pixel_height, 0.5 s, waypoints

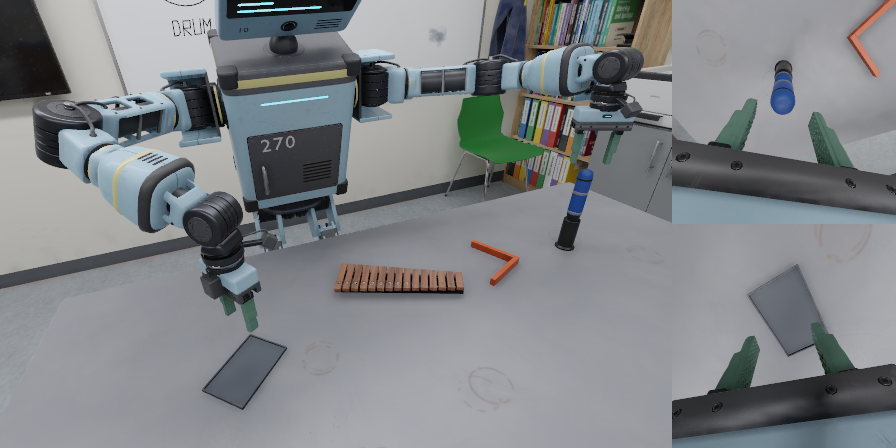R -211 464 497, 1 100 0, 75 0 -66, 60. L 605 326 839, 0 100 0, -96 0 28, 60. Base. Camera 585, -3 49 87, 100 7 0

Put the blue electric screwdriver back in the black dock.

done
